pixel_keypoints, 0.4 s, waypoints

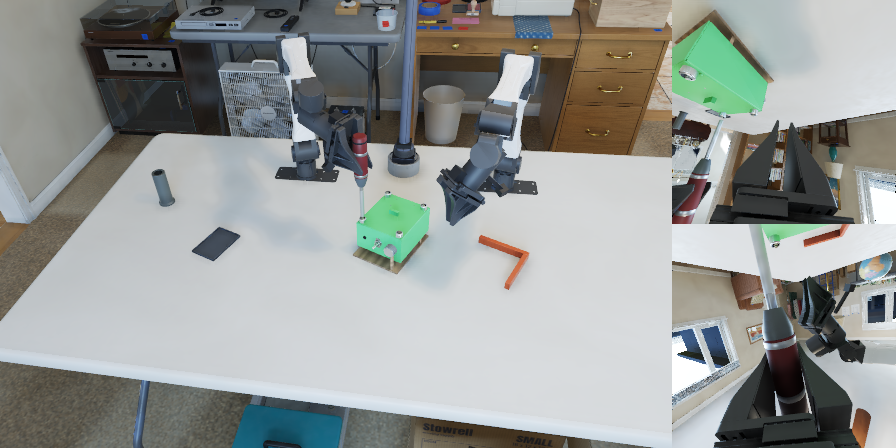R 64 -131 1271, 75 56 -37, 65 -50 57, 33. L 272 -10 1274, -57 75 34, 33 59 -74, 14. Camera 979, -5 -77 -64

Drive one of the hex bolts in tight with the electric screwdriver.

R489378503520422505531410500 L648433499618498500611486500
